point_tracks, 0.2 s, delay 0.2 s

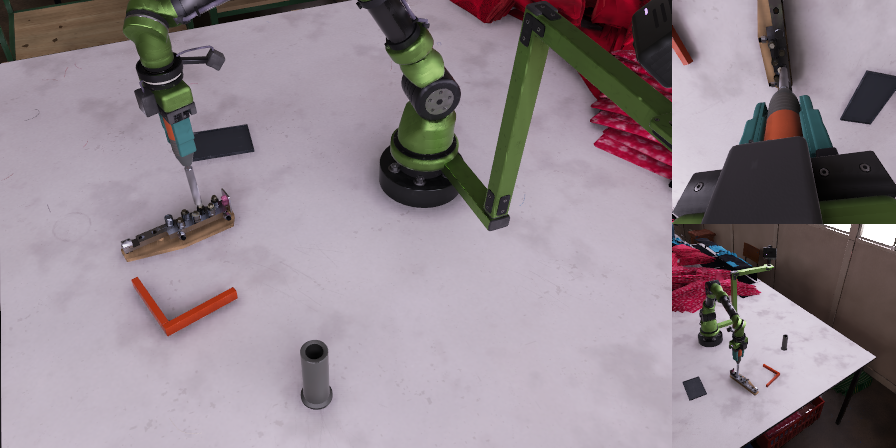R -263 -141 1084, 5 69 72, -59 -57 58, 35. Camera 858, -1 -71 -70
0: (162.5, 79.4, 0.997)
1: (187.0, 147.9, 1.068)
2: (172.4, 131.9, 1.099)

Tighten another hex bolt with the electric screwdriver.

0: (163.2, 81.2, 0.999)
1: (182.7, 144.3, 1.080)
2: (177.4, 138.5, 1.092)
